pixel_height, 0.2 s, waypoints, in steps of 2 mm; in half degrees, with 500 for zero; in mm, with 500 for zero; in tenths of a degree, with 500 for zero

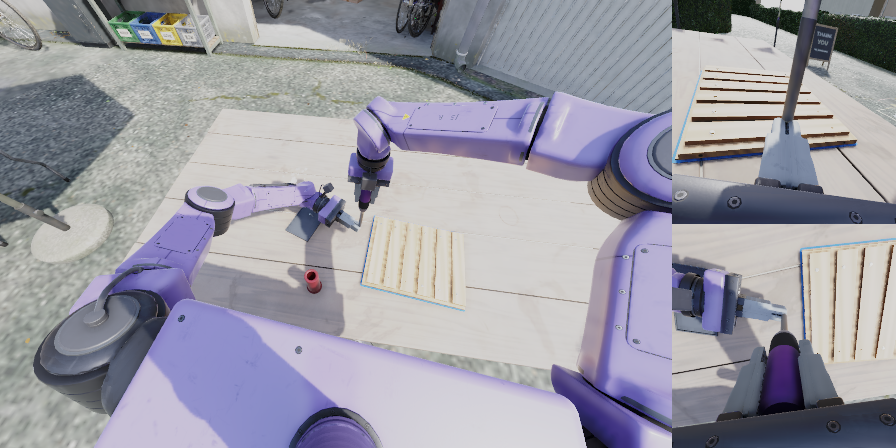R 77 471 359, 0 100 -1, 99 0 -16, 30. L 68 636 362, 83 13 -54, -55 0 -84, 1. Base. Camera 1468, 0 86 50, 100 0 0

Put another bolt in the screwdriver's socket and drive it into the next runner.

R364197497501500500491 L356225418500500499499 B500500500
